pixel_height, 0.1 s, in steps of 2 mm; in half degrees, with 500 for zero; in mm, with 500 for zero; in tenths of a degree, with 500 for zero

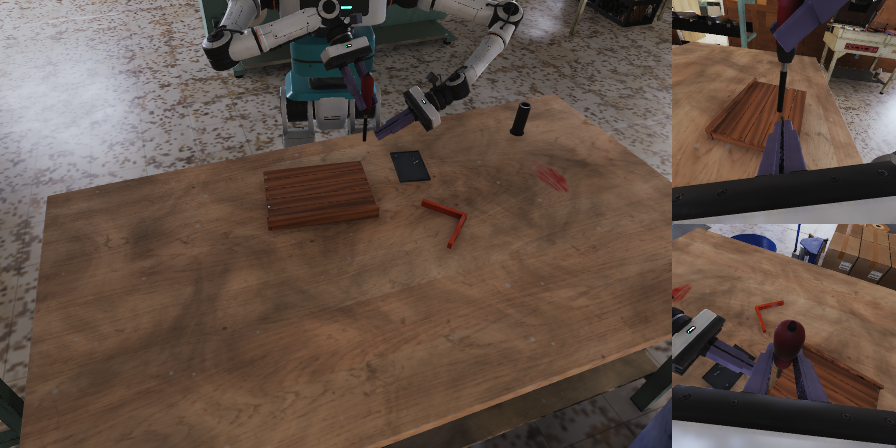R 87 669 1137, 40 71 -58, -82 0 -57, 29. L 129 788 1168, -86 42 -31, -43 -24 87, 3. Base. Camera 1693, 0 70 71, 100 0 0

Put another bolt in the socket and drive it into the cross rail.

R366102512500500500472 L375137448484504510503 B500500500
